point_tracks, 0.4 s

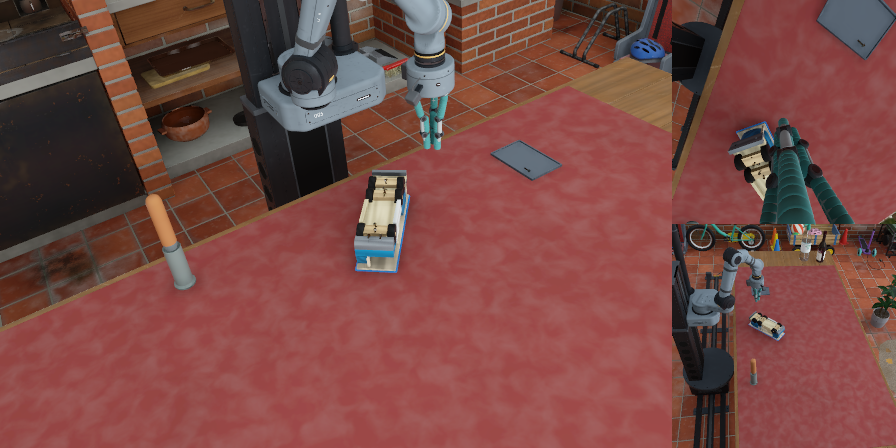R 221 -187 1414, 13 77 63, 97 -23 8, 11. Base. Camera 906, -13 -77 -63
0: (430.1, 93.9, 1.339)
1: (425.2, 142.5, 1.413)
2: (438.2, 139.6, 1.415)
base: (0.000, 0.000, 0.000)

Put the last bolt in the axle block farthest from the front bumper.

0: (430.2, 93.7, 1.339)
1: (425.2, 142.3, 1.413)
2: (438.2, 139.4, 1.416)
base: (-0.002, 0.117, -0.002)
